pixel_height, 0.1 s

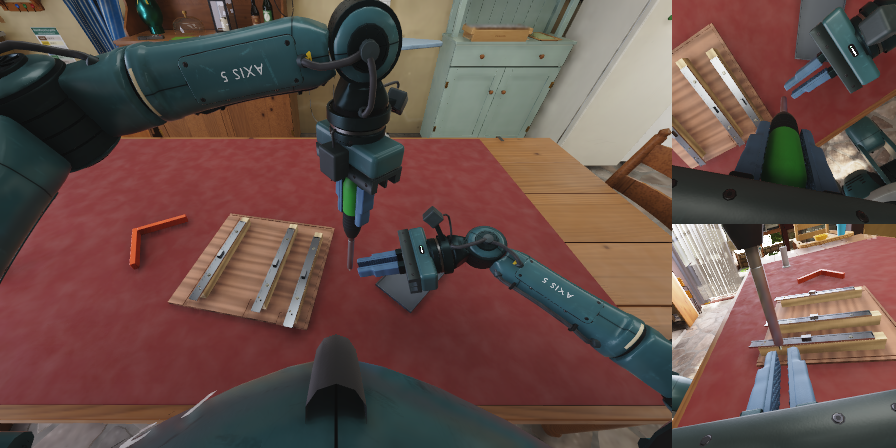R 54 405 291, -96 28 1, 0 -2 100, 10. L 26 258 288, 1 100 0, 60 0 -80, 30. Base. Head 0 45. Camera 521, 0 71 71, 100 0 0

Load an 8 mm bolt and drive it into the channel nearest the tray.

R373264115508497492501 L339216257500500500470 B500500500 E501500
